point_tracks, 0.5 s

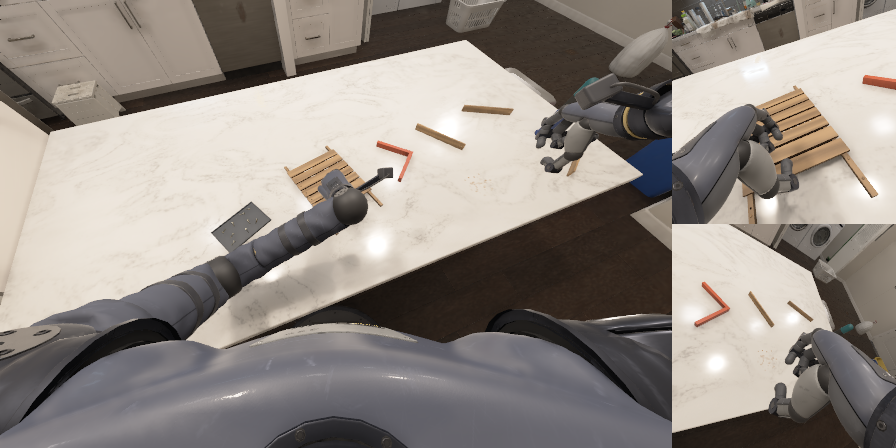R 392 -129 430, 0 46 89, 19 -87 46, 17, tips 17 25 107, 17 69 108, 7 44 74, -10 40 66, -22 39 59. L 27 -96 655, 24 16 96, 56 79 -26, 17, tips 17 -25 106, 17 -69 107, 7 -44 74, -10 -41 66, -21 -40 59. Base. Camera 596, 0 -47 -89
0: (605.3, 95.2, 0.324)
1: (541.1, 163.0, 0.422)
2: (536.7, 148.8, 0.439)
3: (0.017, 0.025, 0.107)
4: (0.017, 0.069, 0.108)
5: (0.007, 0.044, 0.074)
6: (-0.010, 0.040, 0.066)
7: (-0.022, 0.039, 0.059)
10: (334.3, 175.6, 0.540)
11: (347.7, 195.1, 0.651)
12: (340.5, 185.6, 0.660)
13: (0.017, -0.025, 0.106)
14: (0.017, -0.069, 0.107)
15: (0.007, -0.044, 0.074)
16: (-0.010, -0.041, 0.066)
17: (-0.021, -0.040, 0.059)
base: (0.000, 0.000, 0.000)

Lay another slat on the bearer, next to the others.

0: (610.2, 97.3, 0.322)
1: (544.4, 164.9, 0.420)
2: (540.1, 150.7, 0.437)
3: (0.017, 0.024, 0.107)
7: (-0.021, 0.039, 0.059)
10: (336.6, 174.7, 0.537)
11: (349.8, 194.6, 0.647)
12: (342.7, 185.0, 0.657)
13: (0.016, -0.024, 0.107)
base: (0.000, 0.000, -0.016)
